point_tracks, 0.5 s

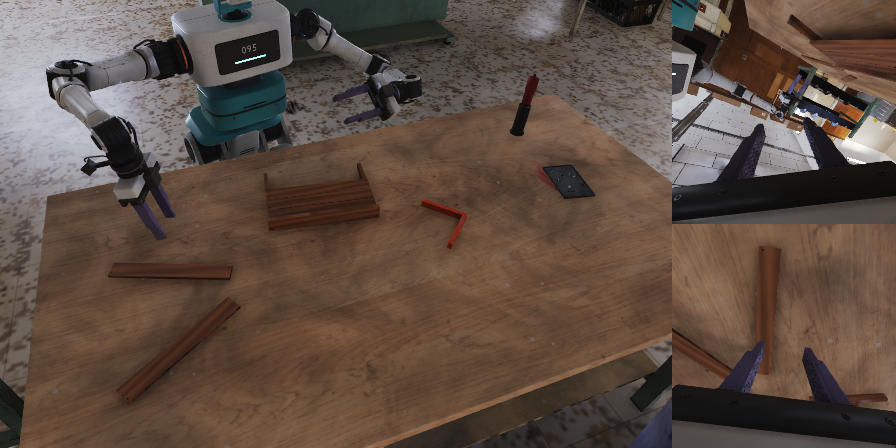R -412 -1 1144, 17 70 70, 5 -71 70, 62. L 21 -327 1356, -82 36 -44, 44 89 -9, 62. Base. Camera 1693, 0 -71 -70
0: (141.1, 184.9, 1.061)
1: (158.2, 235.1, 1.115)
2: (168.6, 210.7, 1.173)
10: (375.5, 97.8, 1.409)
11: (348.8, 120.8, 1.352)
12: (336.1, 95.5, 1.359)
base: (0.000, 0.000, 0.000)

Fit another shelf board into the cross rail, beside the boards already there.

0: (136.2, 199.2, 1.025)
1: (154.3, 250.6, 1.079)
2: (164.9, 224.7, 1.137)
10: (375.5, 97.8, 1.409)
11: (348.8, 120.8, 1.353)
12: (336.1, 95.5, 1.360)
